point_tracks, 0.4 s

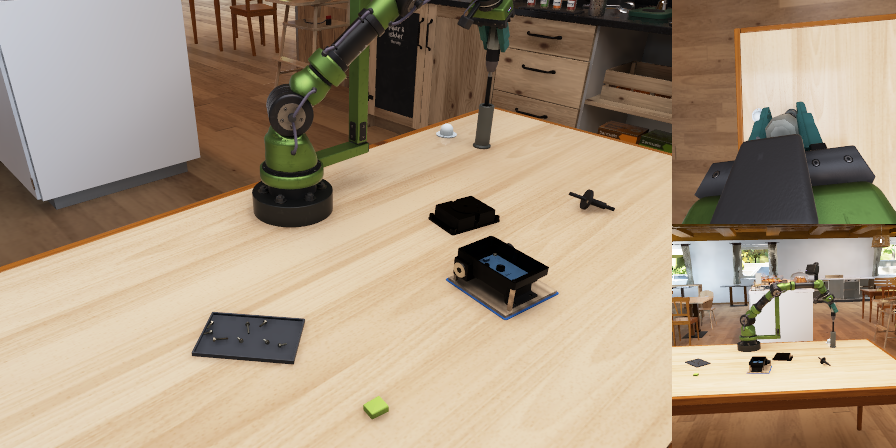R 402 -453 1425, 34 56 76, 76 31 -57, 35. Camera 553, 0 -88 -48
0: (488.6, 2.2, 1.334)
1: (485.2, 41.4, 1.441)
2: (505.4, 44.3, 1.409)

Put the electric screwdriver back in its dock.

0: (485.2, 31.4, 1.364)
1: (488.2, 68.7, 1.461)
2: (495.5, 69.9, 1.450)
